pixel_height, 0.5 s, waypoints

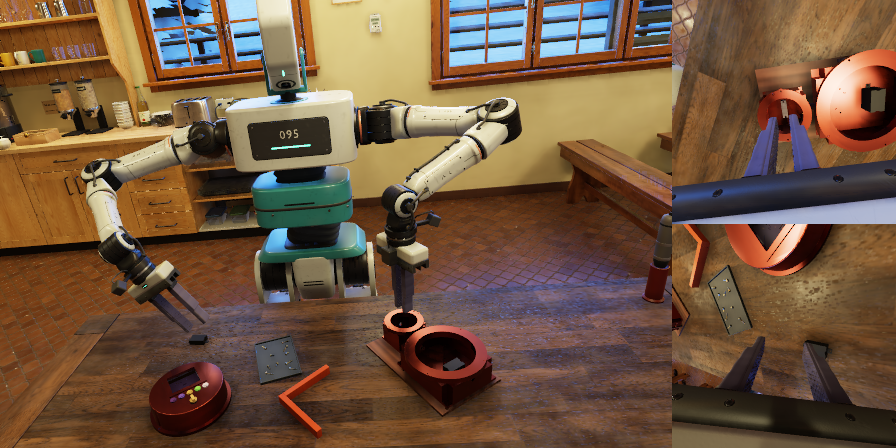R -418 635 931, 53 85 -1, -82 52 26, 56. L 99 604 887, -1 100 1, 51 1 -86, 17. Base. Camera 718, -4 40 92, 100 10 0

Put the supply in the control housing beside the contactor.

R193321063497485564500 L403303114500500500500 B500500500
